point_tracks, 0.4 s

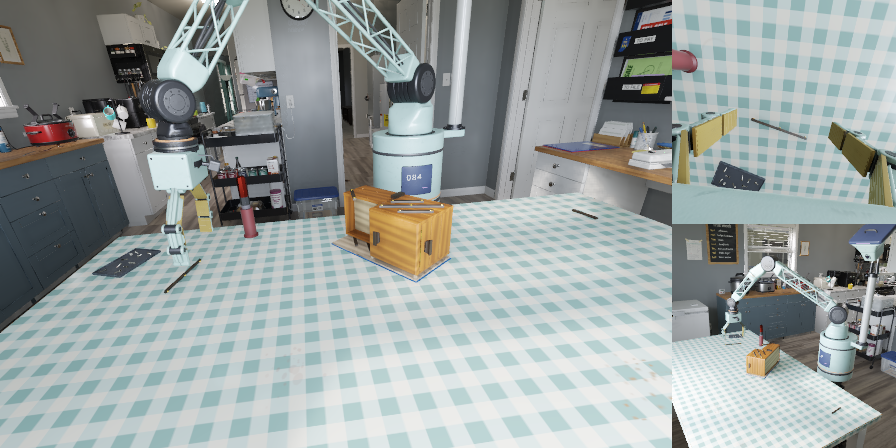R -352 54 796, -1 92 40, 7 40 -91, 168. Base. Camera 430, -6 -92 -39
0: (186.1, 199.4, 0.748)
1: (206.1, 229.0, 0.882)
2: (180.7, 264.0, 0.711)
base: (0.000, 0.000, 0.000)

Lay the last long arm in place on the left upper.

0: (176.6, 217.9, 0.768)
1: (203.7, 244.5, 0.901)
2: (160.3, 281.3, 0.731)
